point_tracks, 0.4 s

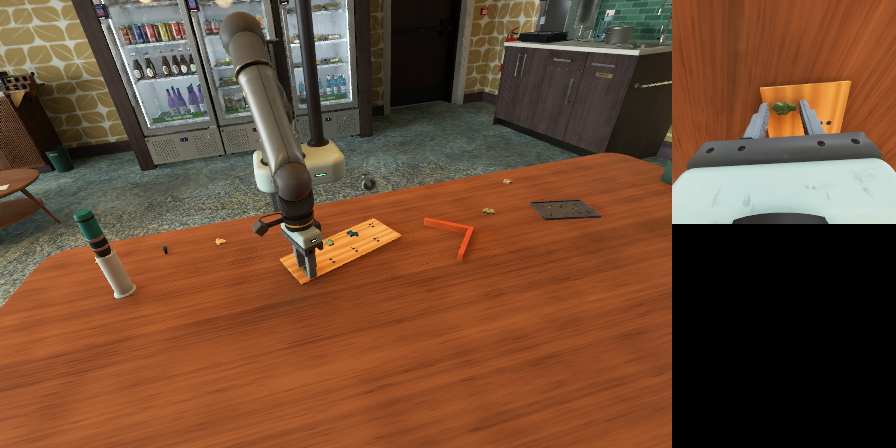R -71 103 794, 8 85 53, -56 -40 72, 43. Base. Camera 522, -8 -85 -53
0: (298.6, 223.7, 0.731)
1: (312.1, 272.8, 0.771)
2: (299.0, 259.7, 0.817)
base: (0.000, 0.000, 0.000)

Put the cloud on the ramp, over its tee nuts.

0: (287.0, 205.2, 0.723)
1: (300.6, 257.1, 0.759)
2: (289.3, 242.5, 0.813)
